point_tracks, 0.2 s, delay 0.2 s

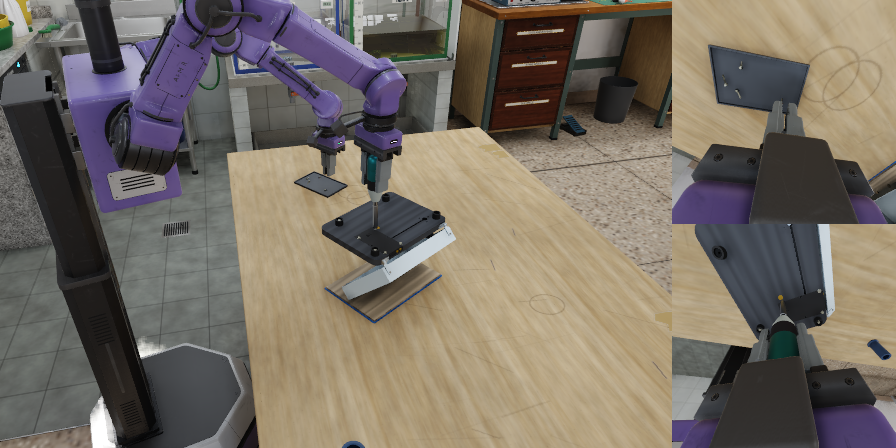R 81 -88 1115, -2 85 52, 58 44 -69, 35. L -22 -165 1642, 1 84 55, 75 35 -56, 7. Base. Camera 827, -1 -84 -55
0: (377.5, 126.7, 1.052)
1: (365.6, 175.8, 1.134)
2: (382.2, 186.0, 1.096)
10: (327.1, 133.4, 1.576)
11: (331.3, 170.8, 1.634)
12: (324.7, 168.2, 1.649)
base: (0.000, 0.000, 0.000)

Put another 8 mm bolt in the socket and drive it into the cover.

0: (378.1, 127.6, 1.048)
1: (370.9, 179.9, 1.118)
2: (377.2, 183.8, 1.104)
10: (327.1, 133.4, 1.576)
11: (331.4, 170.9, 1.634)
12: (324.5, 168.1, 1.650)
